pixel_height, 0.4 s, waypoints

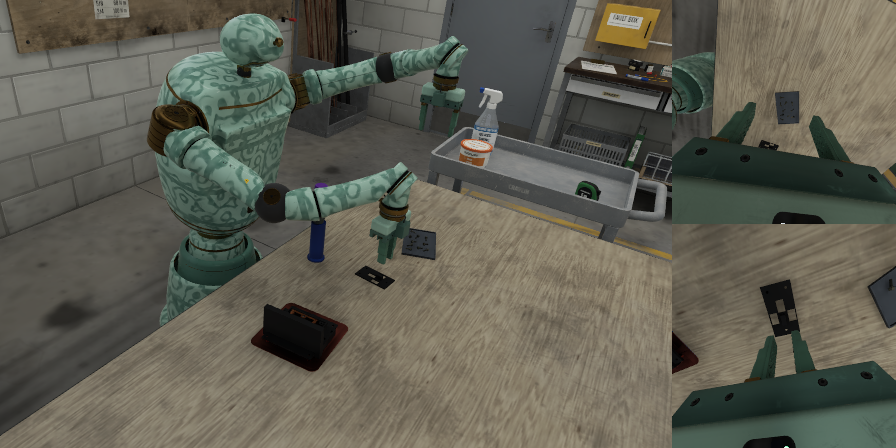R 186 704 1065, 0 100 0, 62 0 79, 22. L 330 474 1396, 0 100 0, 89 0 -46, 76. Base. Camera 784, 4 50 86, 100 -9 0

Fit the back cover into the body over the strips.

R379274017500499499500 L435128310500500500500
